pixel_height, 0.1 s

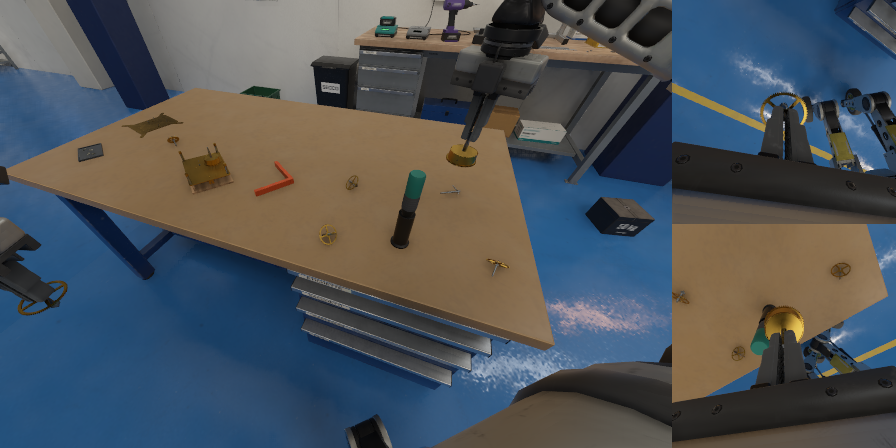R 243 203 434, 0 100 0, 76 0 -65, 4. L -410 307 177, 1 100 0, 100 -1 -6, 4. Base. Head -20 45. Camera 502, 0 71 71, 100 0 0

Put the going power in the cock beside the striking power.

R466131303500482500496 L034290195500500500496 B500500500 E500500
